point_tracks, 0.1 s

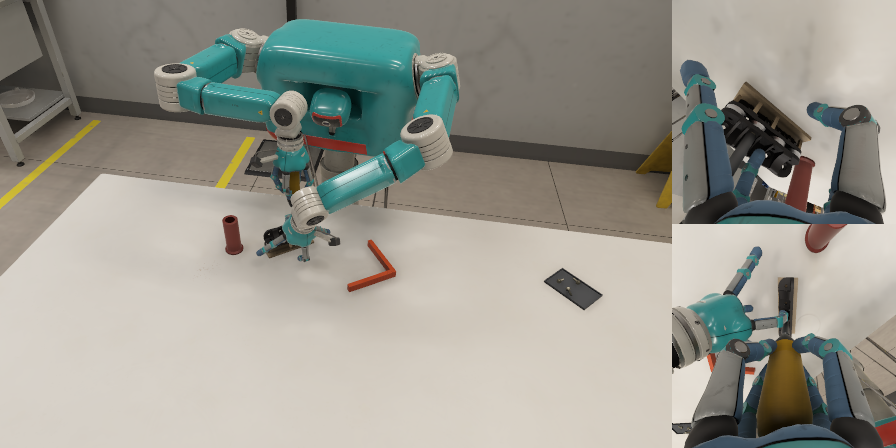R -107 -83 1197, -2 78 63, 28 -60 75, 29, tips 0 -20 123, 21 0 122, 0 23 122, -21 0 122. L -106 50 1246, -23 41 88, 39 87 -30, 68, tips 0 41 121, 92 0 112, 0 -41 121, -96 0 109. Base. Camera 1649, 2 -77 -64
0: (289.7, 146.9, 1.121)
1: (288.3, 195.0, 1.178)
2: (295.1, 184.2, 1.215)
3: (0.000, -0.020, 0.123)
4: (0.021, 0.000, 0.122)
5: (0.000, 0.023, 0.122)
6: (-0.021, 0.000, 0.122)
10: (301.4, 223.3, 1.140)
11: (300.0, 257.6, 1.232)
12: (287.4, 227.5, 1.259)
13: (0.000, 0.041, 0.121)
14: (0.092, 0.000, 0.112)
15: (0.000, -0.041, 0.121)
16: (-0.096, 0.000, 0.109)
base: (0.000, 0.000, 0.000)

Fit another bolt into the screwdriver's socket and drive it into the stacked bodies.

0: (289.8, 146.4, 1.121)
1: (289.5, 192.9, 1.183)
2: (294.2, 185.3, 1.209)
3: (0.000, -0.005, 0.117)
4: (0.002, 0.000, 0.113)
5: (0.001, 0.002, 0.113)
6: (-0.002, 0.000, 0.114)
10: (300.6, 224.0, 1.148)
11: (299.1, 258.1, 1.240)
12: (286.6, 228.3, 1.267)
13: (0.000, 0.040, 0.121)
14: (0.096, 0.000, 0.108)
